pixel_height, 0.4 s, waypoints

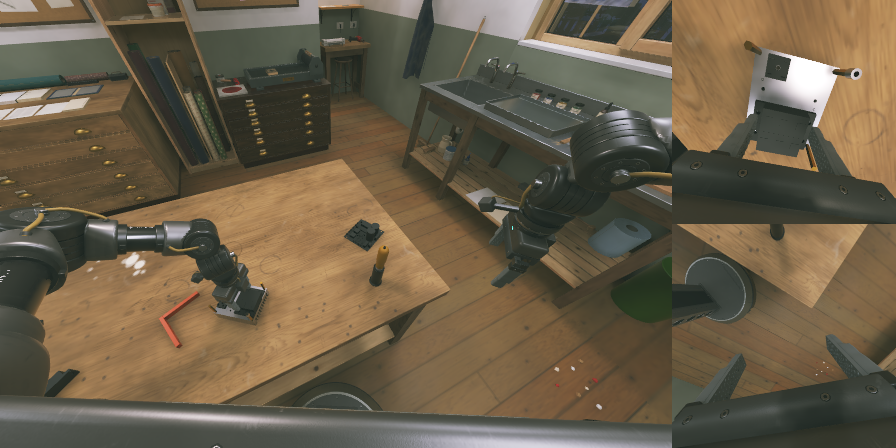R 374 445 282, 0 100 0, 39 0 92, 110. L -310 708 313, 0 100 0, 19 0 98, 70. Base. Camera 799, 0 75 66, 100 0 0

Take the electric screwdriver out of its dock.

R472256337501570500462 L238292111500500500499 B500500500
